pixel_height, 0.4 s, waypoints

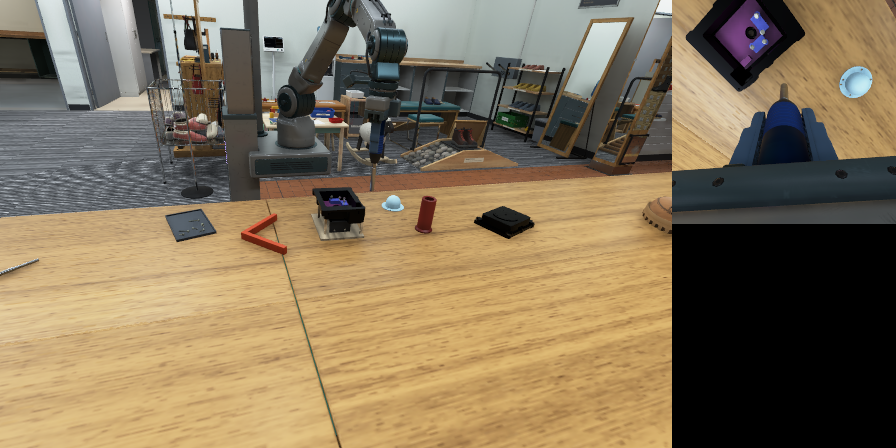R 115 232 864, 0 100 0, 37 0 93, 33. Base. Camera 458, 3 47 88, 100 -6 0

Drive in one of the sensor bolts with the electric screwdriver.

R343143223500500500490 B500500500
